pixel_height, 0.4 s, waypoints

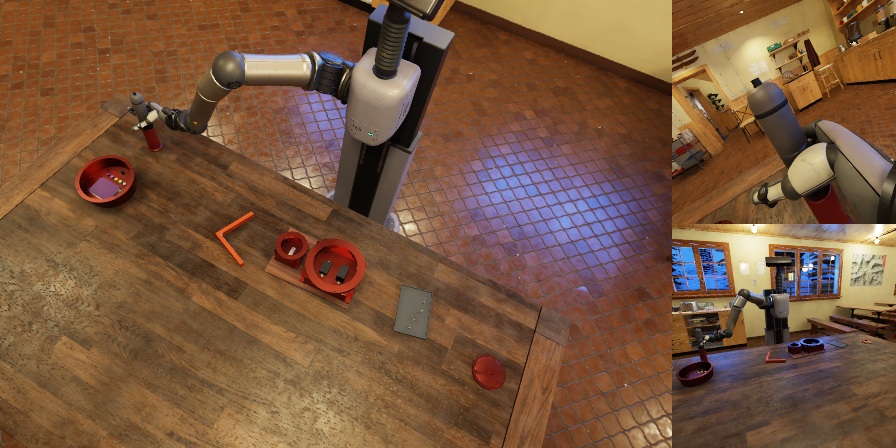R -530 1023 967, -91 22 -36, -38 -2 93, 69, tips 13 -2 105, 18 79 107, 4 81 105, -10 81 103. Base. Camera 1168, 9 85 52, 100 -10 0

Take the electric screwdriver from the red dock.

R128118146500500500499t500500500i501503498m500500500r500500500 B500500500
